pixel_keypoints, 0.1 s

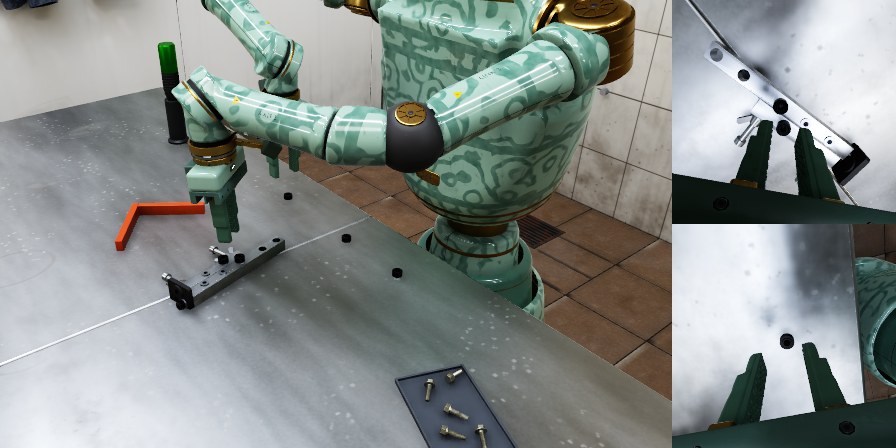R -98 -106 1248, 0 85 52, 80 -32 51, 34. L -166 9 1020, 7 87 50, -23 50 -84, 22. Base. Camera 613, 0 -86 -51

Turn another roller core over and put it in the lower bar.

R448338507439432506462421506 L380398492397513495399492496 B500500500
